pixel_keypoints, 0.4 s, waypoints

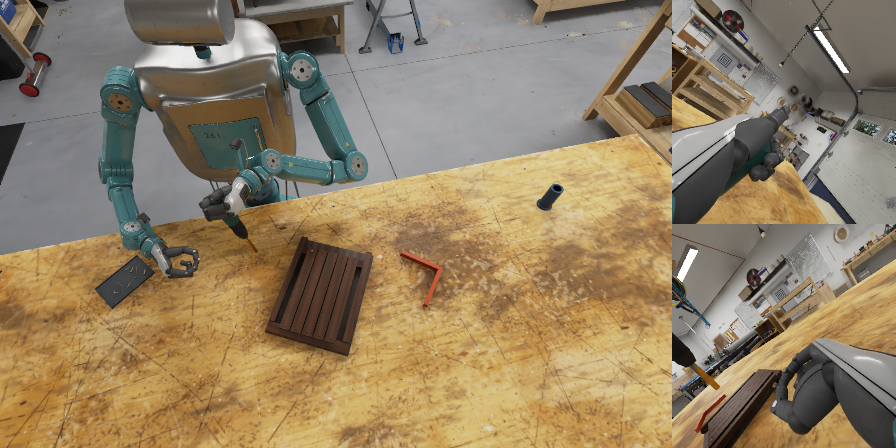R -376 107 959, 98 -2 19, 12 83 -55, 0, tips 18 38 106, 20 51 108, 7 43 69. L -318 -22 766, -92 37 -16, -38 -65 66, 0, tips 65 -95 80, 21 -32 69, 5 -29 66. Base. Camera 961, -3 -54 -84

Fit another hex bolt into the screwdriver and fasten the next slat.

R344558524386546492386555492t500501499i500498499m500500500 L394464476337474473337484475t499499500i501496494m501495492
